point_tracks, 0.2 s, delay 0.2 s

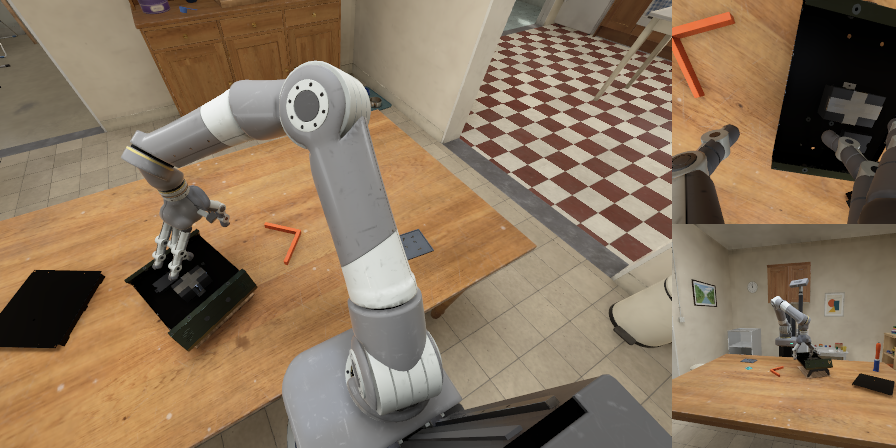R -363 39 772, 1 63 78, -51 67 -54, 109, tips 0 -71 176, 30 125 157, 0 61 178, -30 125 157. Base. Camera 782, 0 -62 -79
0: (185.9, 208.0, 0.679)
1: (221.2, 221.6, 0.806)
2: (185.7, 253.9, 0.737)
3: (0.000, -0.071, 0.176)
4: (0.030, 0.125, 0.157)
5: (0.000, 0.061, 0.178)
6: (-0.030, 0.125, 0.157)
base: (0.000, 0.000, 0.000)

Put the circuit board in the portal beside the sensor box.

0: (222.5, 193.2, 0.726)
1: (246.9, 211.3, 0.845)
2: (225.6, 234.4, 0.791)
3: (0.000, -0.058, 0.176)
5: (0.000, 0.041, 0.170)
